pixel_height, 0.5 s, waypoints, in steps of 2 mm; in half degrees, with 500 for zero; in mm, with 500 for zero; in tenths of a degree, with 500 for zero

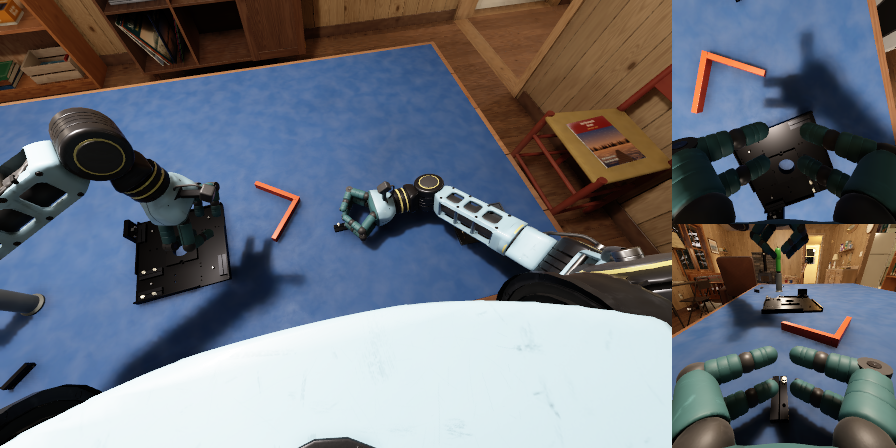R 8 556 288, -96 17 -23, -23 0 97, 9, tips 19 -13 109, 19 13 109, -19 13 109, -19 -13 109. L -244 451 216, 20 98 -2, -11 0 -99, 26, tips 19 21 109, 19 -21 109, -19 -21 109, -19 21 109. Base. Camera 1361, 0 90 44, 100 0 0

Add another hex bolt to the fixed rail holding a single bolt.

R377202422513461471496t500502500i500499500m500498500r500502500 L209226455500500500499t500499500i500500500m500500500r500500500 B500500500
